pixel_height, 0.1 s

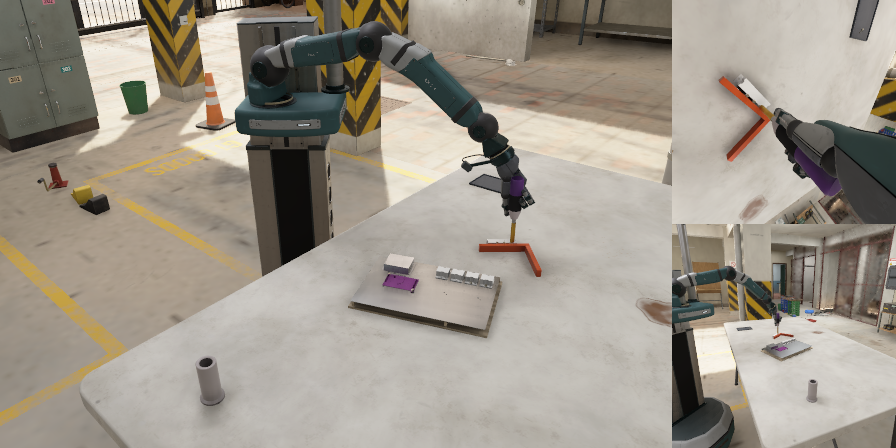R 460 670 1275, 31 50 -81, 51 63 59, 0, tips 71 92 79, 22 54 86, 5 43 73. Base. Camera 815, -2 48 88, 100 4 0

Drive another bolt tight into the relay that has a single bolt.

R530209145500500500500t493504501i500498495m500501495
